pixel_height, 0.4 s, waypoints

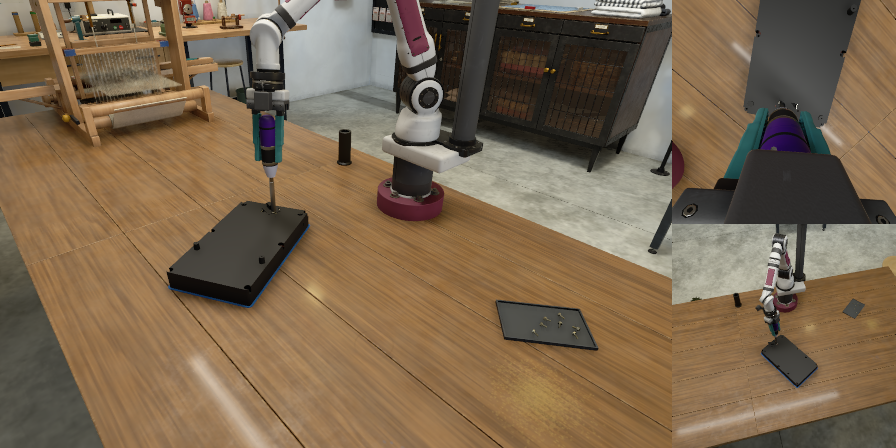R -142 355 872, -4 98 -20, -98 0 19, 34. Camera 538, 1 52 86, 100 -1 0

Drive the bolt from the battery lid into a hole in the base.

R268156182500472500490
